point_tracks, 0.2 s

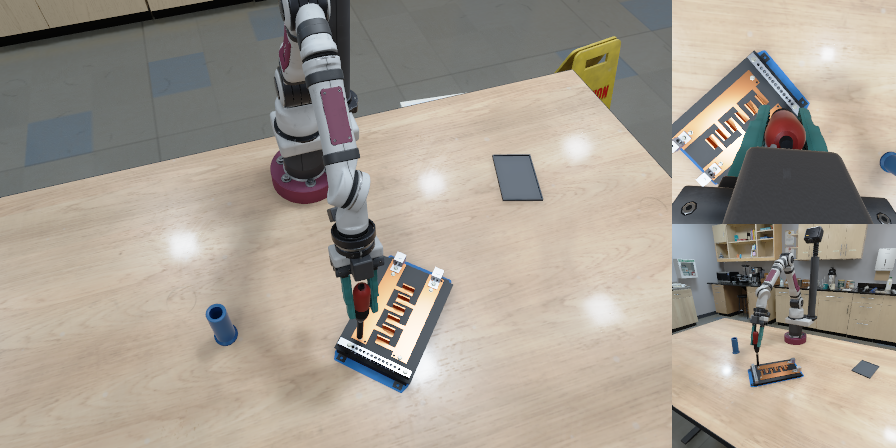R 46 146 888, 11 81 57, -96 24 -15, 30. Camera 972, -2 -59 -81
0: (355.1, 253.2, 0.819)
1: (375.0, 303.1, 0.892)
2: (347.7, 310.8, 0.884)

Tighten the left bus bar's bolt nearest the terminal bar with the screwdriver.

0: (355.0, 253.9, 0.821)
1: (366.9, 305.9, 0.891)
2: (355.8, 309.1, 0.888)
